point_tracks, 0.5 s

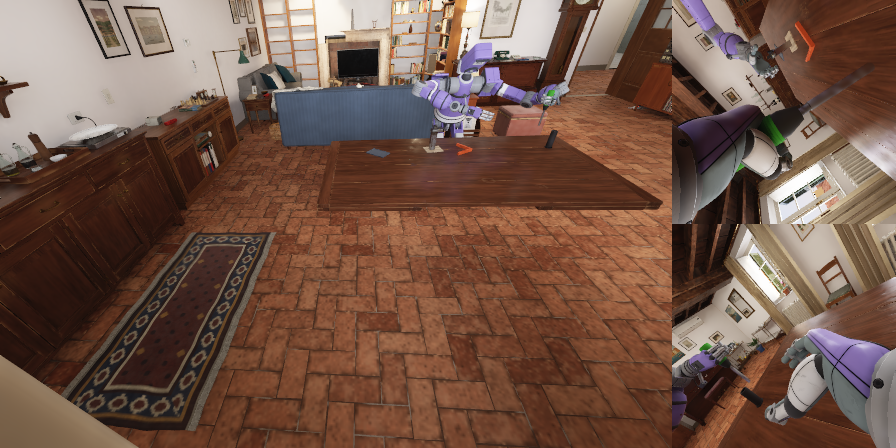R 1029 -746 1891, 97 9 23, 13 58 -80, 70, tips 15 4 124, 21 89 125, 4 90 125, -13 90 121. L 1330 -742 1732, -23 68 -70, 96 3 -28, 0, tips 14 -39 123, 18 -47 124, 7 -40 76, -10 -39 73. Base. Camera 1571, -5 -80 -59
0: (472.2, 109.3, 1.863)
1: (483.7, 110.8, 1.927)
2: (491.4, 114.3, 1.854)
3: (0.015, 0.004, 0.124)
4: (0.021, 0.089, 0.125)
5: (0.004, 0.090, 0.125)
6: (-0.013, 0.090, 0.121)
10: (544.2, 96.1, 1.816)
11: (551.9, 102.9, 1.729)
12: (548.1, 103.2, 1.735)
13: (0.014, -0.039, 0.123)
14: (0.018, -0.047, 0.124)
15: (0.007, -0.040, 0.076)
16: (-0.010, -0.039, 0.073)
base: (0.000, 0.000, 0.000)

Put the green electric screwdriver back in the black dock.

0: (472.1, 109.2, 1.863)
1: (483.7, 110.7, 1.927)
2: (491.3, 114.3, 1.854)
4: (0.021, 0.090, 0.125)
10: (544.2, 95.9, 1.816)
11: (551.8, 102.8, 1.729)
12: (548.0, 103.1, 1.735)
13: (0.023, -0.065, 0.112)
14: (0.023, -0.023, 0.111)
15: (0.007, -0.041, 0.071)
16: (-0.010, -0.041, 0.066)
base: (-0.006, 0.066, 0.000)
